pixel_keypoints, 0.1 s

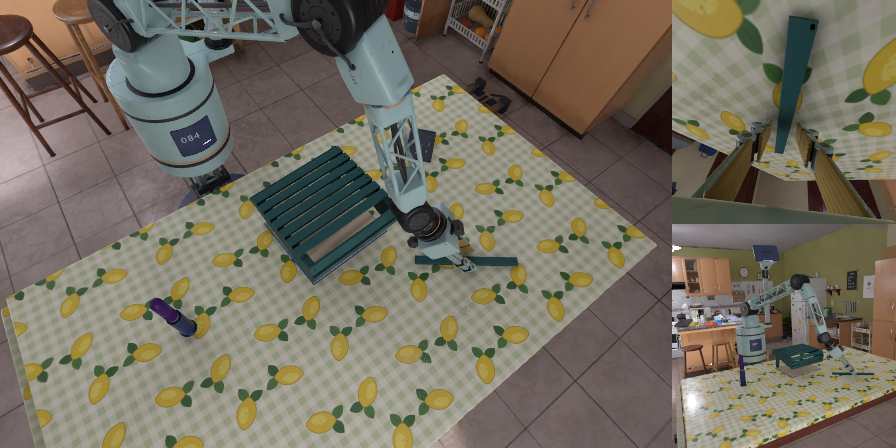R 395 99 1119, 64 39 66, 2 -87 49, 48. Base. Camera 1050, 0 -50 -87

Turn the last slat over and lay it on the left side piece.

R613526502632561504628534500 B500500500
